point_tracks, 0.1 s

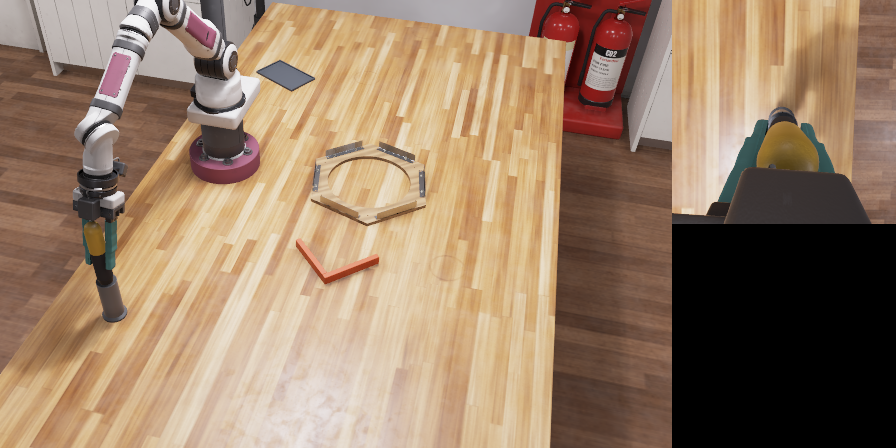R -433 66 1356, -11 90 42, -95 -22 22, 31. Camera 1107, 2 -75 -66
0: (97.8, 199.2, 1.305)
1: (111.6, 262.0, 1.351)
2: (87.3, 255.7, 1.361)

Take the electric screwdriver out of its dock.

0: (96.7, 196.0, 1.301)
1: (102.9, 257.2, 1.350)
2: (93.2, 254.6, 1.354)
